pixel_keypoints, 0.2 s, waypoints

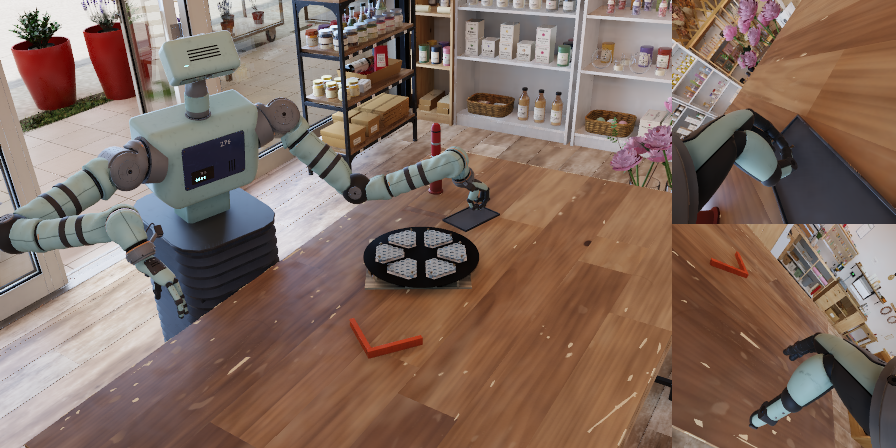R -365 176 1519, 7 88 48, 74 27 -62, 81, tips 13 -11 103, 18 87 105, 3 89 105. L 428 -43 2068, 5 89 45, -83 29 -48, 0, tips 15 -34 90, 16 -45 91, 6 -37 56. Base. Camera 1007, -7 -87 -48

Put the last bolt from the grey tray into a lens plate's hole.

R324548500t500500500i500501499m500500500 L644423497636478499644474500t500499500i500501499m500500500
